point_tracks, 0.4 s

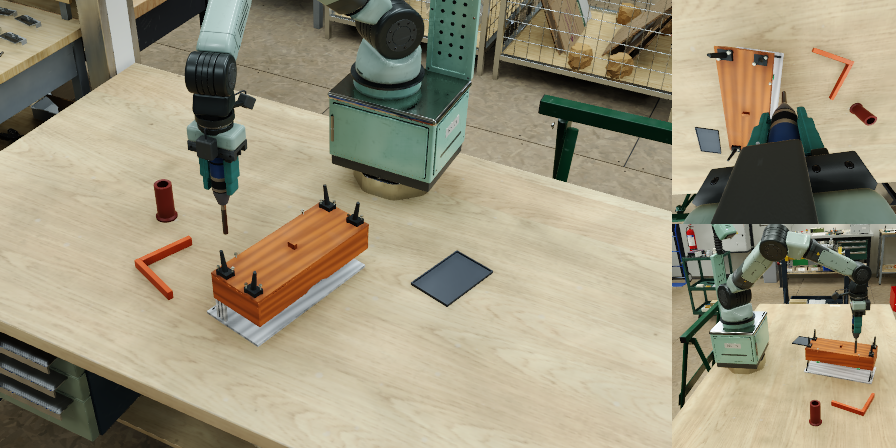R -211 -74 1703, 0 80 59, -92 -24 32, 37. Camera 1239, 0 -80 -61
0: (214.8, 125.7, 1.632)
1: (233.5, 186.0, 1.694)
2: (206.3, 179.0, 1.713)

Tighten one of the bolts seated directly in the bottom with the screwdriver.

0: (221.7, 131.1, 1.612)
1: (239.6, 188.9, 1.682)
2: (214.0, 187.3, 1.686)
